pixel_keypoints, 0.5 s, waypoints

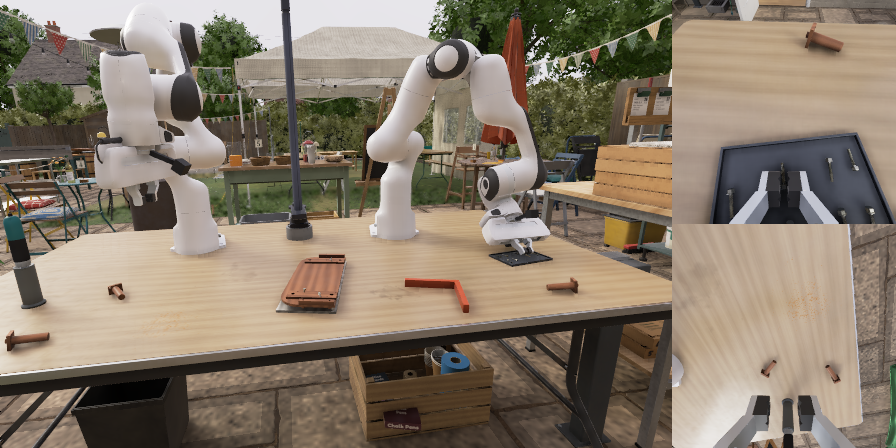R -405 -56 744, 1 96 27, -16 26 -95, 23. L 568 78 1051, 16 81 -57, -98 7 -18, 6. Camera 380, -3 -97 -25

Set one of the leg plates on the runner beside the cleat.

R293450530307509574281525566 L660464486668512488674511482
